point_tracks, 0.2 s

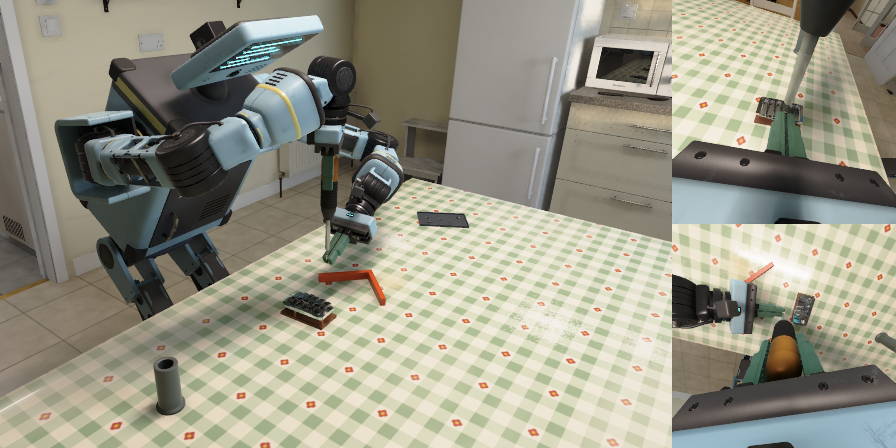R -14 -89 1108, -3 91 41, -11 41 -91, 34. L -14 73 1195, -48 73 -49, -85 -24 47, 2. Base. Camera 1429, 3 -91 -41
0: (329.6, 121.4, 1.058)
1: (329.6, 175.1, 1.132)
2: (326.4, 184.0, 1.083)
10: (354.0, 216.9, 1.254)
11: (324.7, 254.9, 1.200)
12: (333.0, 257.5, 1.190)
base: (0.000, 0.000, 0.000)

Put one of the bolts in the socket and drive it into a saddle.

0: (329.7, 120.6, 1.059)
1: (328.8, 177.0, 1.118)
2: (327.6, 180.3, 1.100)
10: (354.0, 216.8, 1.254)
11: (324.9, 254.9, 1.200)
12: (332.6, 257.4, 1.190)
